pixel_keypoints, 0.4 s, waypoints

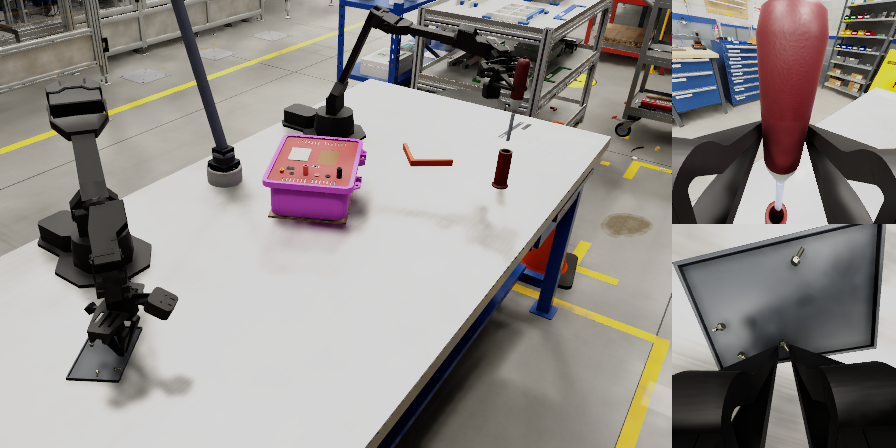R -399 236 1197, -3 87 50, 16 -49 86, 10. L 490 -364 1712, 23 72 -66, -97 8 -24, 35. Camera 852, 3 -86 -52

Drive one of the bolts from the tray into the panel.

R279607499285689503291677499 L662260500673297501687296499
